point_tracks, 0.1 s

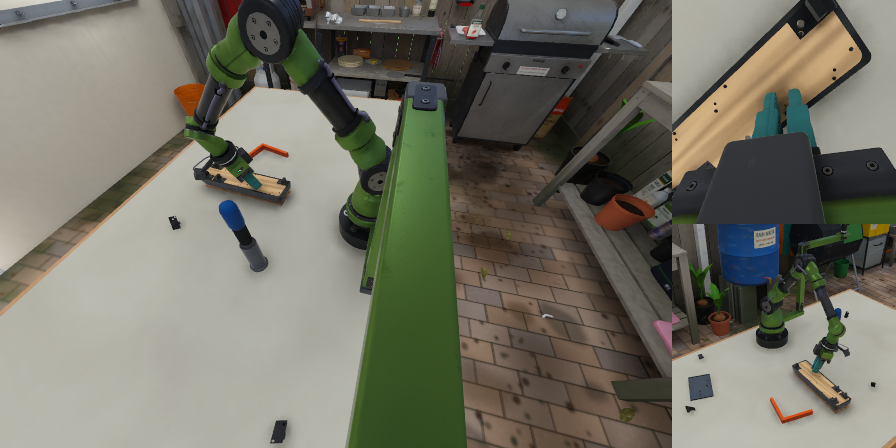R -257 -129 711, 26 40 88, 66 59 -47, 11. Camera 540, 0 -62 -78
0: (228.3, 157.4, 0.606)
1: (251.5, 180.0, 0.718)
2: (256.4, 184.9, 0.704)

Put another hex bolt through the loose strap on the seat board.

0: (226.9, 158.3, 0.604)
1: (251.0, 179.8, 0.717)
2: (255.9, 184.8, 0.703)
